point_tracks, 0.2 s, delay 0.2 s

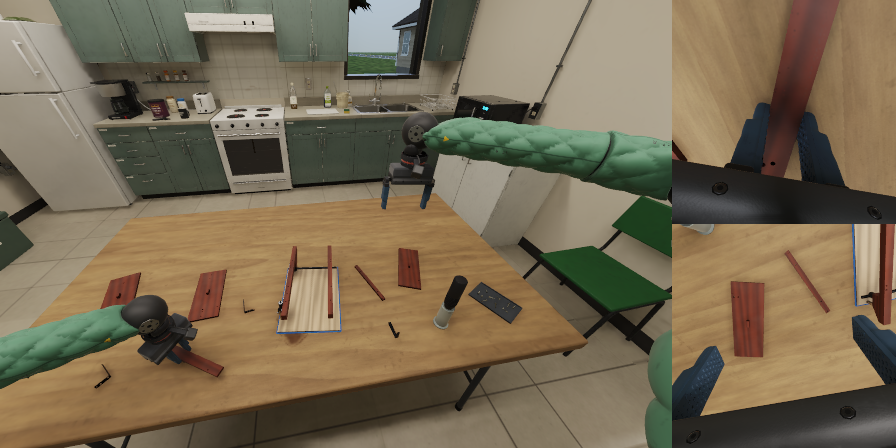R 203 -59 702, -4 84 54, -100 1 -8, 110. L -449 377 682, 1 79 62, -34 58 -74, 25. Base. Camera 1501, 0 -80 -60
0: (411.3, 164.4, 0.637)
1: (423.7, 203.3, 0.707)
2: (381.5, 203.5, 0.697)
10: (161.6, 331.9, 0.608)
11: (174.1, 360.4, 0.665)
12: (186.9, 345.1, 0.698)
base: (0.000, 0.000, 0.000)

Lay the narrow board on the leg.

0: (389.9, 169.6, 0.681)
1: (399.3, 213.4, 0.707)
2: (361.6, 204.6, 0.729)
10: (155.2, 320.7, 0.568)
11: (184.4, 336.4, 0.656)
12: (189.5, 329.3, 0.666)
base: (0.000, 0.000, -0.001)
